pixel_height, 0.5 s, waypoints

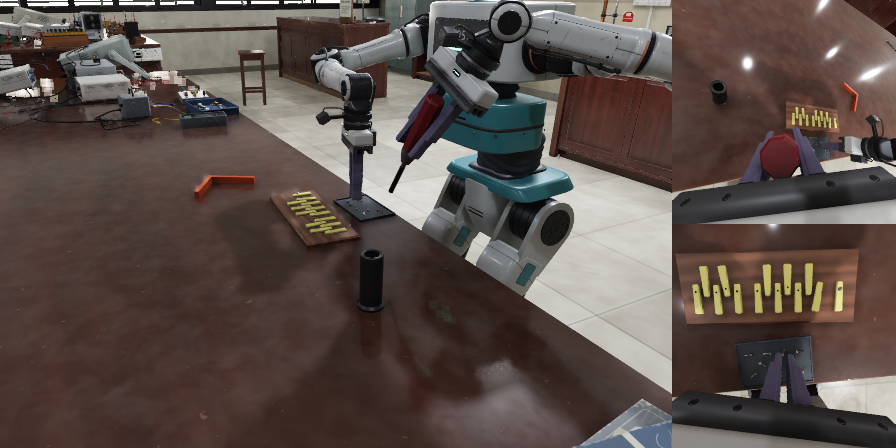R 48 453 1209, 0 100 0, -20 0 98, 9. L 135 251 926, -53 82 21, -45 -48 75, 33. Base. Camera 489, 0 40 91, 100 0 0

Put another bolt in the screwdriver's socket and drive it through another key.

R355201013500504500501 L410143239500500500467 B500500500
